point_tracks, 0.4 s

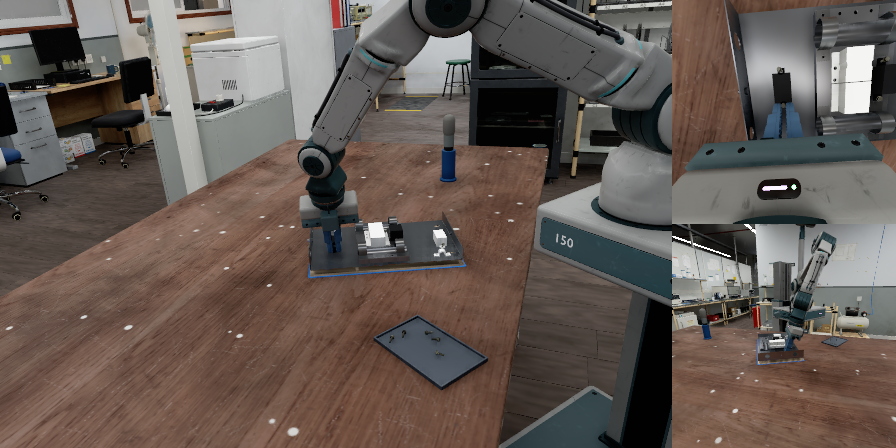R -4 44 1054, 10 76 65, 99 -10 -3, 6. Base. Camera 497, -7 -91 -40
0: (326.9, 198.7, 0.977)
1: (326.8, 244.8, 1.055)
2: (339.3, 243.5, 1.054)
base: (0.000, 0.000, 0.000)

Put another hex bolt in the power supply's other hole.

0: (327.2, 200.0, 0.978)
1: (327.2, 246.0, 1.056)
2: (339.4, 244.7, 1.055)
